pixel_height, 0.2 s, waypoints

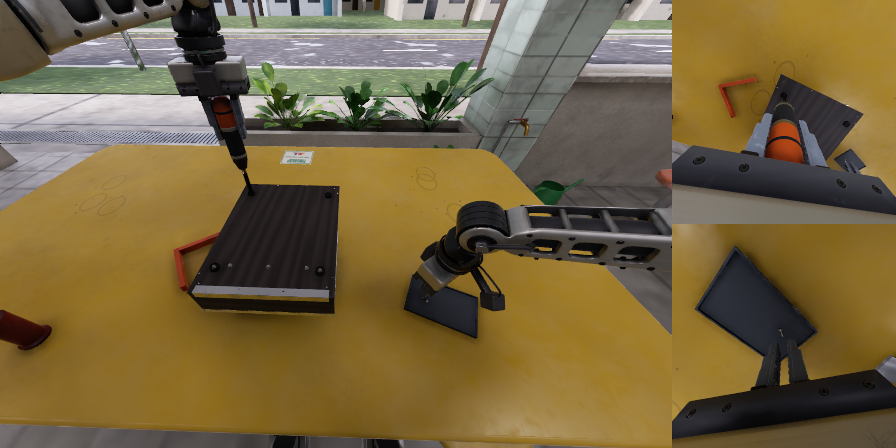R 197 442 243, -6 99 8, -84 -1 -55, 11. L -212 190 453, 0 100 1, 99 0 16, 34. Base. Head 0 45. Camera 486, 0 71 71, 100 0 0

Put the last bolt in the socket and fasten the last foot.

R423291025500500500499 L231133293500498499490 B500500500 E501500
